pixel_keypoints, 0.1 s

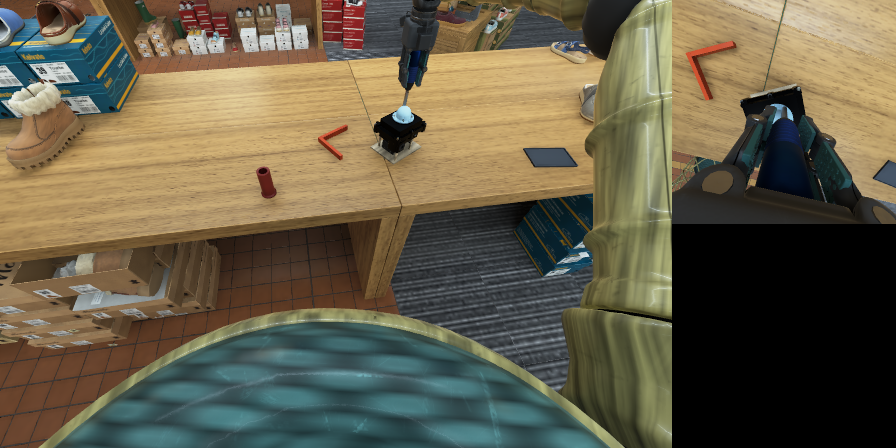R 225 -444 843, 0 59 81, 99 -12 9, 31. Base. Camera 656, 0 -59 -81

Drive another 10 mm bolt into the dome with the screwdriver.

R581216507570284508576283504 B500500500
